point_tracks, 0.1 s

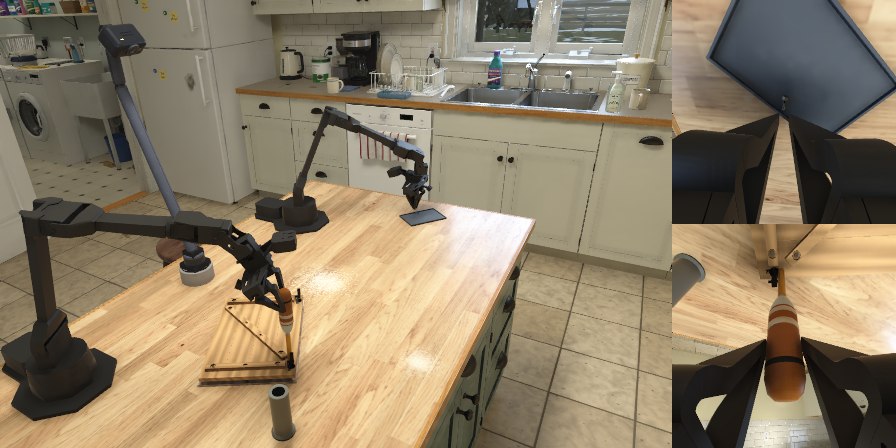R -112 169 1027, 54 75 38, -2 -43 90, 31. L 295 -69 1819, 1 85 53, -53 45 -72, 9. Camera 784, -5 -90 -44
0: (248.1, 261.4, 0.982)
1: (281.3, 309.3, 1.004)
2: (283.2, 295.3, 1.050)
10: (415.7, 176.2, 1.756)
11: (411.6, 206.5, 1.809)
12: (414.8, 203.2, 1.829)

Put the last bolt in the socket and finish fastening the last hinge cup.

0: (247.9, 260.8, 0.982)
1: (281.3, 308.0, 1.006)
2: (283.0, 295.3, 1.048)
10: (415.8, 176.1, 1.756)
11: (411.6, 206.4, 1.809)
12: (414.8, 203.2, 1.829)
